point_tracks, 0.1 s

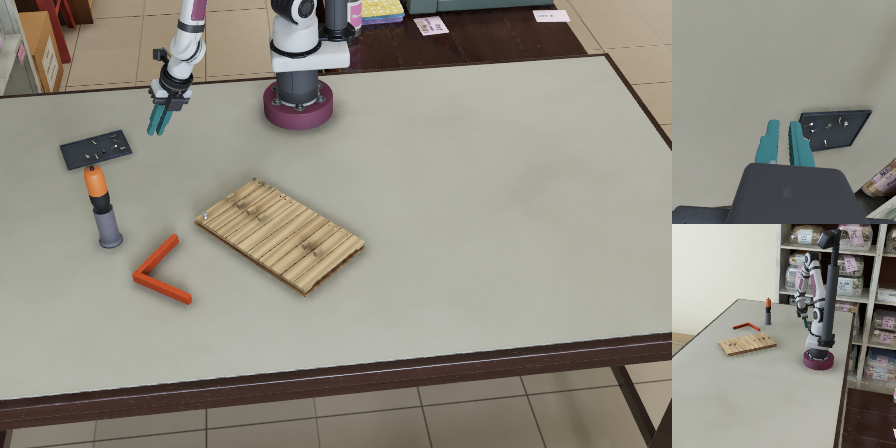R -407 -214 1811, -42 61 67, -80 8 -59, 10. Camera 1130, -1 -74 -67
0: (169.8, 89.9, 1.731)
1: (160.8, 128.3, 1.820)
2: (148.4, 128.5, 1.802)

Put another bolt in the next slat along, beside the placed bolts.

0: (160.9, 87.9, 1.753)
1: (148.3, 124.1, 1.840)
2: (137.9, 126.7, 1.818)
